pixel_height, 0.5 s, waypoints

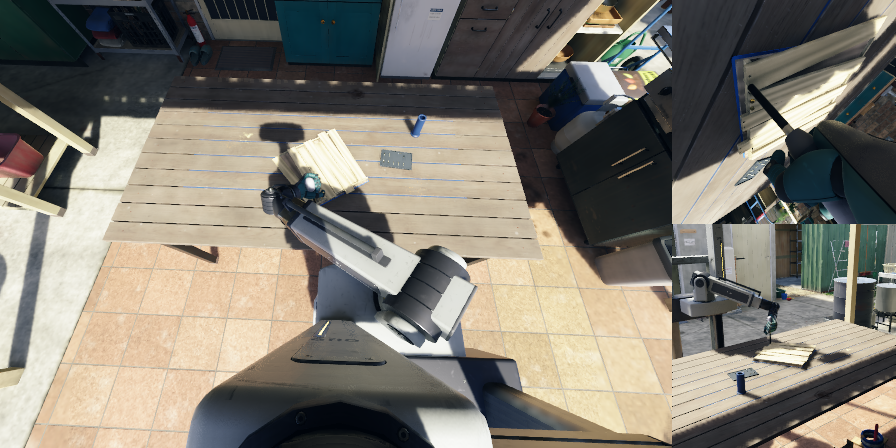R -32 755 440, 98 19 11, -19 49 85, 0, tips 36 64 102, 19 31 73, 5 29 74, -9 26 68, -21 28 64. Base. Camera 884, 0 93 36, 100 0 0

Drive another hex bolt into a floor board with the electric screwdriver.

R327189126504500501500t498507496i501499498m500500500r501502485l503501486 B500500500
